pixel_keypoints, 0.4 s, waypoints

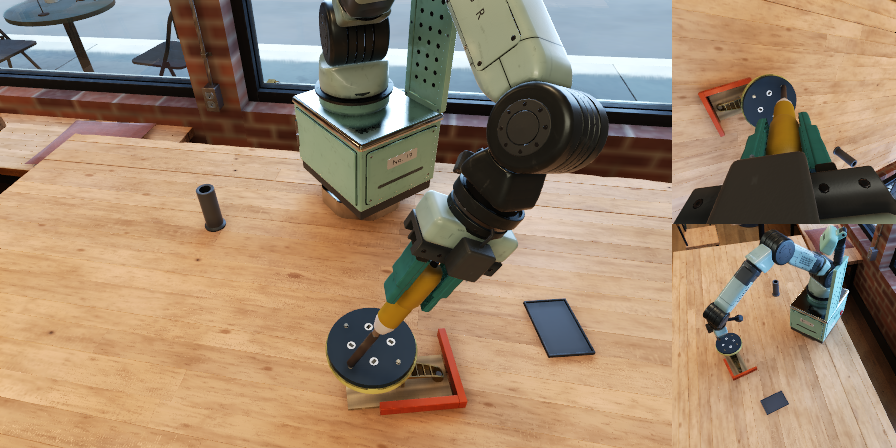R 85 77 496, -40 69 60, -91 -26 -31, 35. Camera 667, -4 -74 -67

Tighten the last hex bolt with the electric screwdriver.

R633467482581585476566580498
